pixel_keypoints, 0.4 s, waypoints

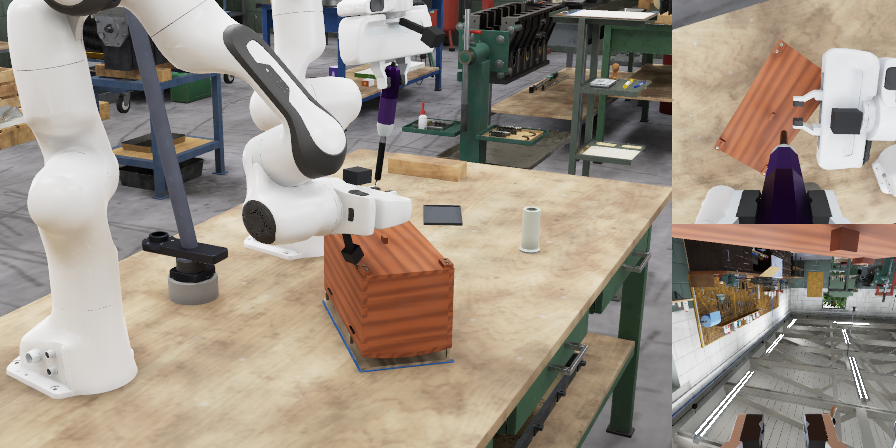R 77 -50 1652, 69 -17 71, -73 -21 65, 24. L 93 -241 1613, 10 97 22, -69 23 -69, 28. Camera 757, -1 -95 -32

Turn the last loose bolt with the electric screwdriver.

R496471500 L549175500550285506559283494
